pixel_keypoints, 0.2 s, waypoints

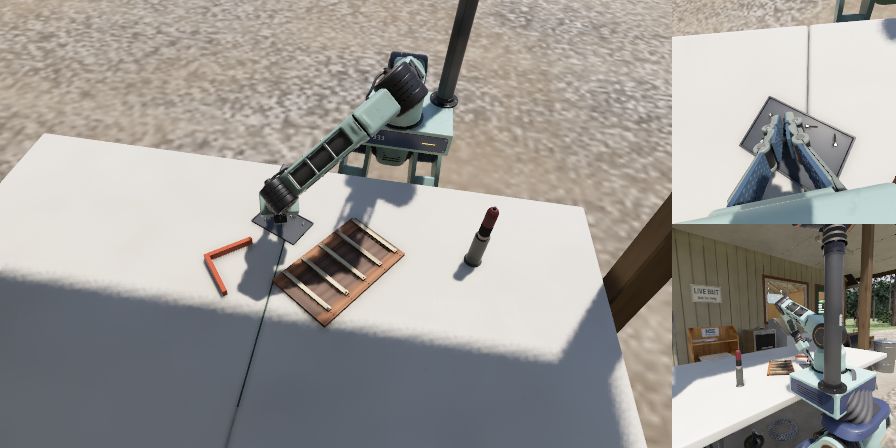R -159 -38 1367, -12 9 99, 99 -8 12, 7. Base. Camera 1035, 5 -66 -75

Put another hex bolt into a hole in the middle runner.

R443464492439474493445473492 B500500500
